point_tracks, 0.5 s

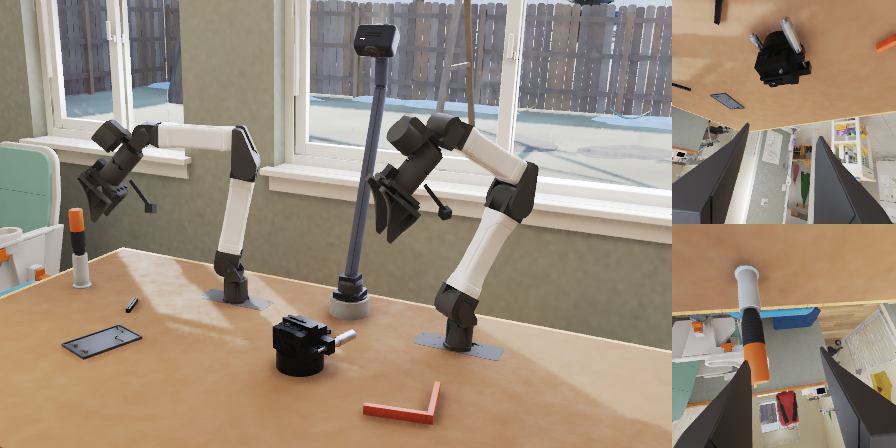R -598 -23 1837, -67 69 27, -14 25 -96, 66. L 105 19 1501, -64 76 4, 28 28 -92, 64. Camera 728, 2 -96 -28
0: (128.7, 181.0, 1.805)
1: (108.1, 210.1, 1.879)
2: (92.8, 218.0, 1.796)
10: (422.9, 188.0, 1.496)
11: (392.6, 238.1, 1.463)
12: (378.9, 226.4, 1.540)

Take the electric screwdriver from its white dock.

0: (124.1, 177.7, 1.855)
1: (104.0, 204.1, 1.932)
2: (87.7, 211.9, 1.851)
10: (422.9, 187.9, 1.496)
11: (392.6, 238.1, 1.463)
12: (378.9, 226.4, 1.539)
